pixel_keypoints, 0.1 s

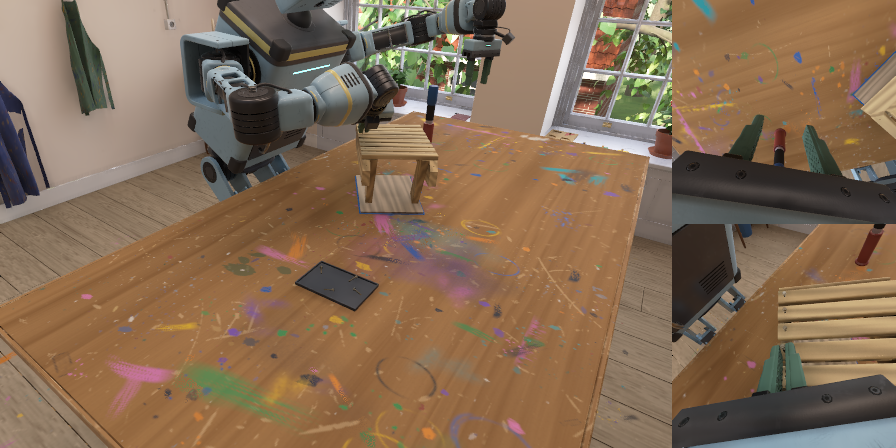R 77 -266 1185, -10 25 96, 99 -10 13, 6. L 447 -457 1366, -2 87 50, -91 19 -37, 52. Base. Camera 563, 2 -86 -50

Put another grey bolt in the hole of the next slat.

R535323501524357501530356500 L645224500629286500647284500 B500500500
